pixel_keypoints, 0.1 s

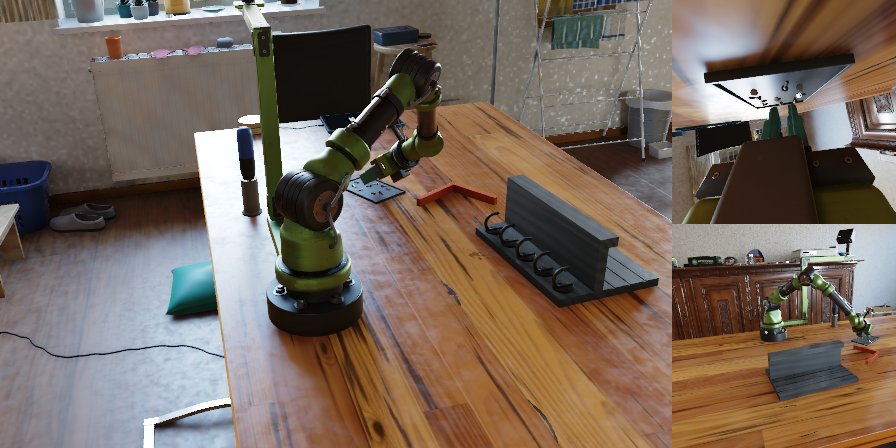R 81 -116 1728, -56 31 76, -68 34 -64, 13. Camera 1447, -4 -90 -44

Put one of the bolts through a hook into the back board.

R560400503
